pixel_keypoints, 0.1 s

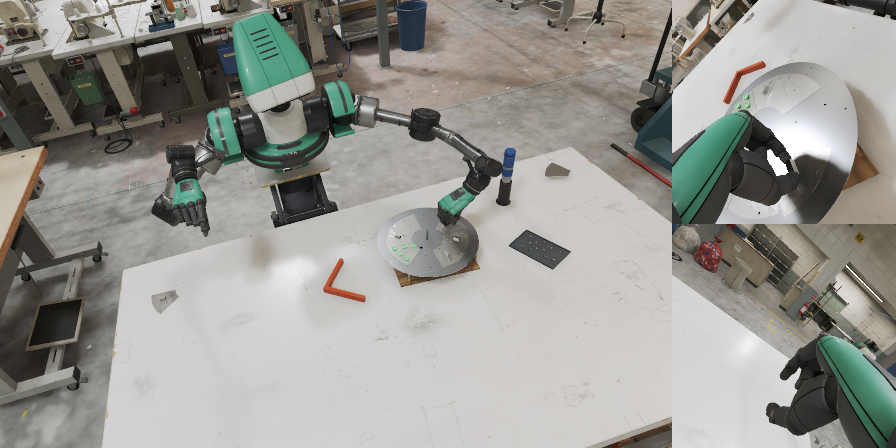R -342 13 1211, 23 93 28, 20 24 -95, 18, tips 15 24 125, 15 70 125, 6 44 74, -10 40 66, -21 39 59. L 359 -6 1461, 12 75 65, 97 -23 9, 4, tips 16 -33 124, 16 -58 124, 6 -45 63, -10 -43 56, -21 -42 51. Base. Camera 1064, -13 -74 -66

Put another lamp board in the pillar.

R355441500370503503369510497t500500500i501500500m500500500r500501499l500500500 L613453501613497501609498502t500491498i502509497m500500500r500500500l500501501 B500500500
